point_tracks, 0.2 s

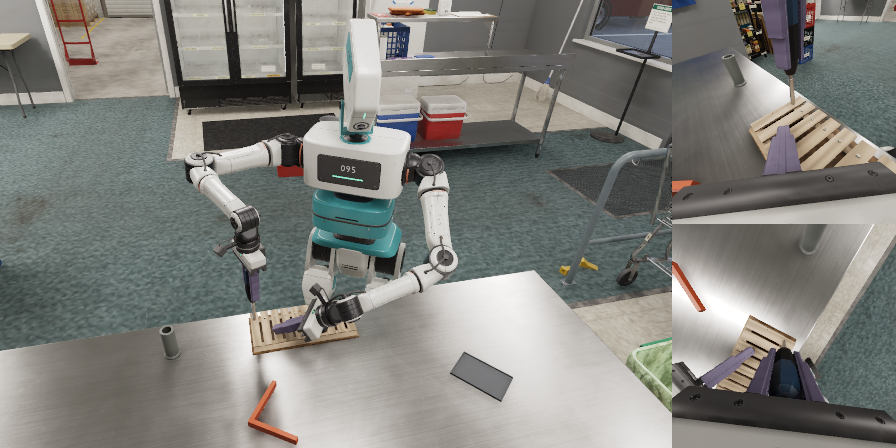R -247 203 1316, -3 84 54, -55 -47 69, 30. L -172 313 1323, -81 33 49, 28 -52 81, 0. Base. Camera 1035, 3 -83 -55
0: (248.2, 259.5, 1.250)
1: (255.0, 296.7, 1.298)
2: (247.8, 286.9, 1.333)
10: (308.5, 319.2, 1.264)
11: (278.5, 325.7, 1.332)
12: (275.9, 330.5, 1.315)
base: (0.000, 0.000, 0.000)

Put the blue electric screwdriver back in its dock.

0: (247.8, 260.2, 1.251)
1: (252.5, 294.4, 1.309)
2: (249.6, 290.5, 1.323)
10: (308.6, 320.0, 1.266)
11: (278.9, 326.6, 1.334)
12: (276.2, 331.5, 1.317)
